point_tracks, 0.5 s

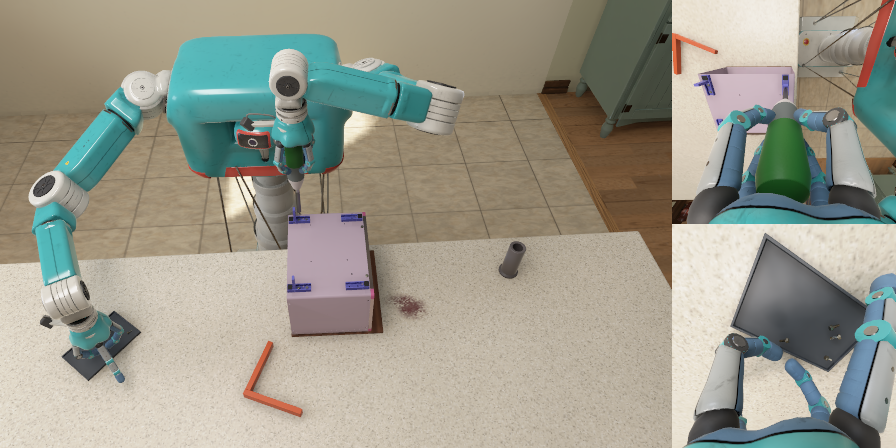R -515 280 1157, 1 65 76, 78 -48 40, 9, tips 0 -11 111, 96 0 108, 0 11 111, -95 0 110. L -84 -125 1083, -1 65 76, -74 -52 44, 28, tips 0 23 122, 21 0 123, 0 -18 122, -21 0 122. Base. Camera 1088, -1 -65 -76
0: (83.6, 321.1, 1.065)
1: (97.6, 352.3, 1.151)
2: (110.0, 344.8, 1.162)
3: (0.000, -0.011, 0.111)
4: (0.096, 0.000, 0.108)
5: (0.000, 0.011, 0.111)
6: (-0.095, 0.000, 0.110)
10: (291.2, 116.4, 0.992)
11: (286.6, 157.6, 1.094)
12: (302.8, 168.3, 1.073)
13: (0.000, 0.023, 0.122)
14: (0.021, 0.000, 0.123)
15: (0.000, -0.018, 0.122)
16: (-0.021, 0.000, 0.122)
base: (0.000, 0.000, 0.000)

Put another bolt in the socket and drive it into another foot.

0: (83.8, 321.1, 1.066)
1: (97.7, 352.3, 1.151)
2: (110.3, 344.7, 1.163)
3: (0.000, -0.012, 0.111)
4: (0.097, 0.000, 0.108)
5: (0.000, 0.012, 0.111)
6: (-0.097, 0.000, 0.108)
10: (291.5, 112.9, 0.987)
11: (289.2, 156.2, 1.085)
12: (300.6, 163.7, 1.070)
13: (0.000, -0.001, 0.108)
14: (-0.019, -0.004, 0.092)
15: (-0.001, 0.018, 0.092)
16: (0.018, -0.004, 0.093)
